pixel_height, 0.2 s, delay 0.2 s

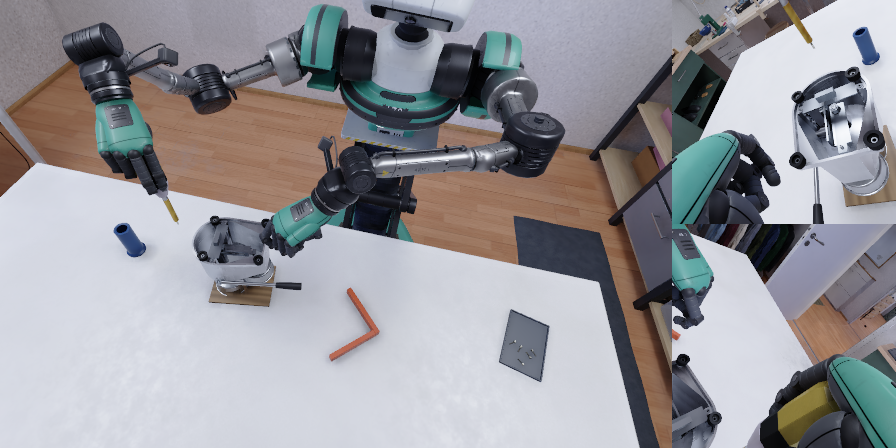R -294 481 448, 4 99 -14, 43 -14 -89, 26, tips 15 23 124, 24 65 125, 7 65 125, -10 43 56, -22 42 51. L -55 605 403, -4 100 -1, 94 4 33, 28, tips 16 -16 109, 16 -73 108, 6 -44 74, -10 -41 66, -21 -38 59. Base. Camera 851, 4 80 60, 100 -5 0

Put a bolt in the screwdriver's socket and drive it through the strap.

R187202363498500500485t503528491i497484495m500488495r500500500l500500500 L320256223501465504479t501486498i502512500m500500500r500500500l500500499 B500500500
